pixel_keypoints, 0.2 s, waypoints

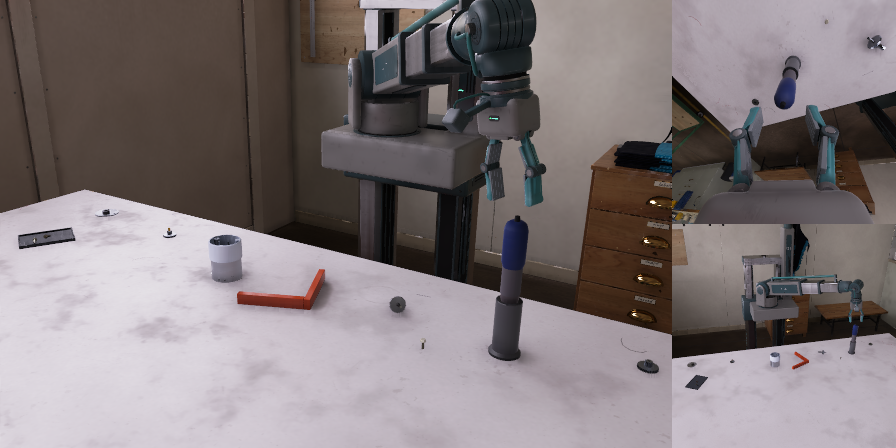R 248 -43 897, 15 95 27, -54 -15 83, 56. Base. Camera 515, 0 -94 -34

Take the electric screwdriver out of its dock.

R686341494702477506659458501 B500500500
